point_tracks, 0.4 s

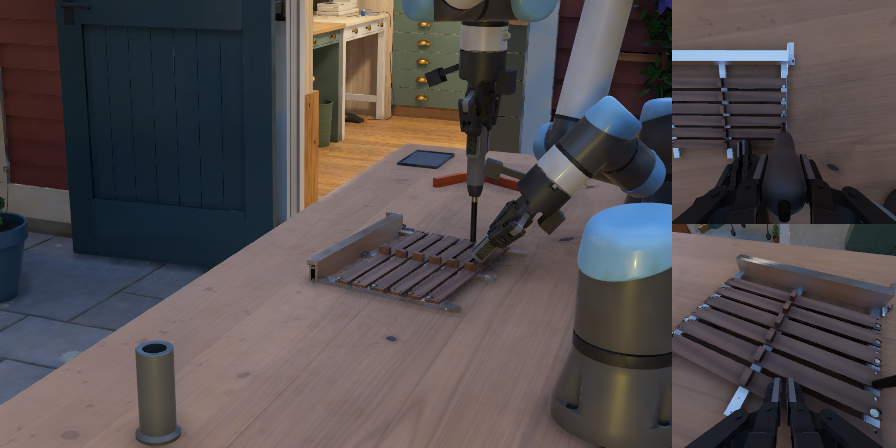R 239 36 1503, -66 70 28, 11 -28 95, 6. L 235 -138 1566, -2 96 29, 50 -24 83, 34. Camera 513, 1 -96 -29
0: (539.9, 192.0, 1.469)
1: (486.0, 248.1, 1.491)
2: (485.4, 243.1, 1.516)
10: (481.4, 66.8, 1.531)
11: (482.9, 137.1, 1.588)
12: (470.9, 142.5, 1.543)

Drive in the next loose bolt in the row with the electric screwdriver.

0: (539.4, 193.5, 1.470)
1: (485.7, 250.0, 1.491)
2: (485.0, 244.6, 1.518)
10: (480.9, 70.0, 1.533)
11: (481.8, 140.5, 1.585)
12: (471.9, 145.2, 1.549)
